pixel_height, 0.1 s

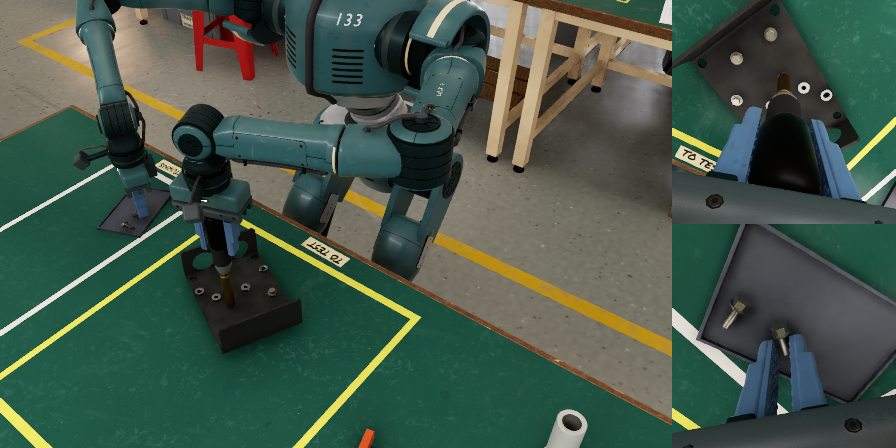R -406 846 1033, 0 100 1, -43 -1 90, 11. L -194 703 769, 0 100 0, -95 0 32, 36. Base. Camera 867, -1 65 76, 100 1 0

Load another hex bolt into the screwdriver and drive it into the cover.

R140206025500500500500 L219245158501500500464 B500500500
